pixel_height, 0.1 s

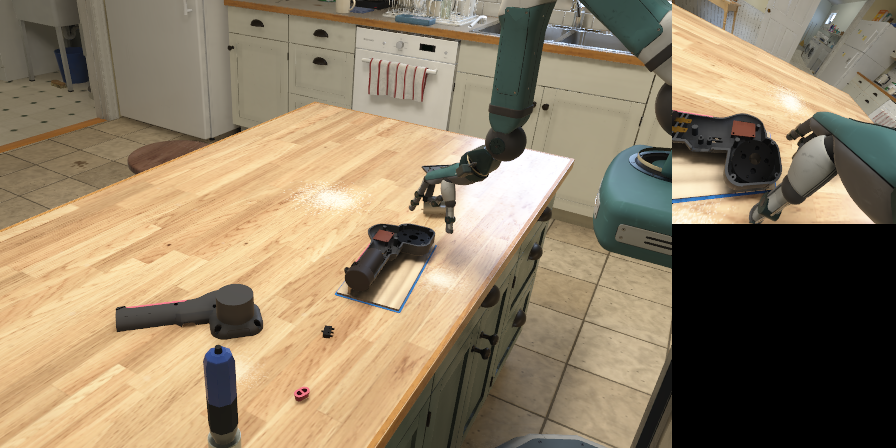R 228 569 1109, -17 98 -11, -56 0 83, 72, tips 15 -13 123, 15 105 124, 7 43 75. Base. Camera 653, 2 47 88, 100 -4 0

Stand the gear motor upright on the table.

R430209098500501501498t500505501i500498501m500500500
